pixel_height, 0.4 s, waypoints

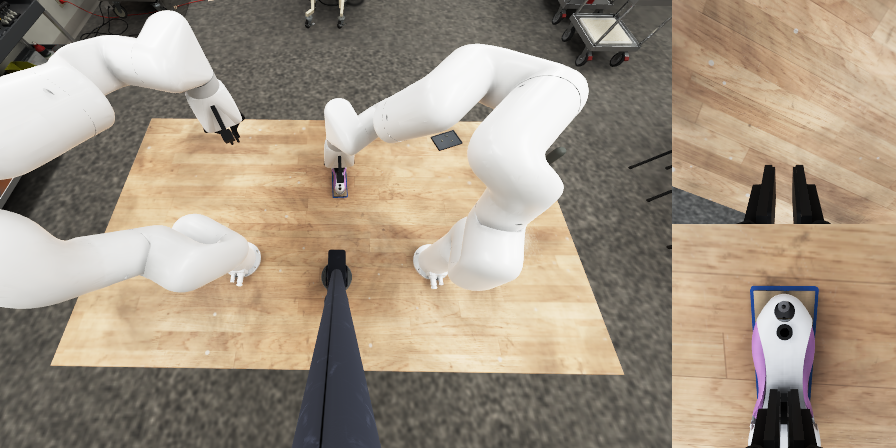R 12 702 493, 2 100 3, -100 2 -4, 5. L -310 521 486, 0 100 0, -89 0 -45, 12. Camera 782, 0 93 36, 100 0 0

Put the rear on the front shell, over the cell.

R338168077501500499495
